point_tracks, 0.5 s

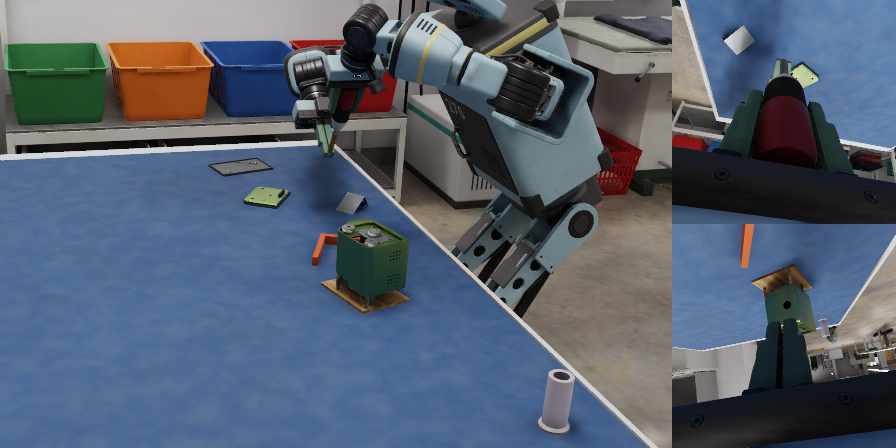R -18 -160 2044, 20 88 -43, 95 -7 31, 2. L 15 -244 1925, -20 62 76, -95 7 -30, 37. Base. Camera 807, 5 -93 -37
0: (316.6, 104.6, 2.096)
1: (322.2, 150.1, 2.041)
2: (331.7, 149.7, 2.048)
10: (354.8, 61.4, 1.833)
11: (329.1, 105.3, 1.916)
12: (355.2, 104.5, 1.933)
base: (0.000, 0.000, 0.000)

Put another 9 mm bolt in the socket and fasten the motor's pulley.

0: (316.7, 104.5, 2.095)
1: (320.0, 150.0, 2.038)
2: (334.7, 149.2, 2.049)
10: (354.7, 61.6, 1.834)
11: (337.7, 105.2, 1.923)
12: (346.8, 104.9, 1.929)
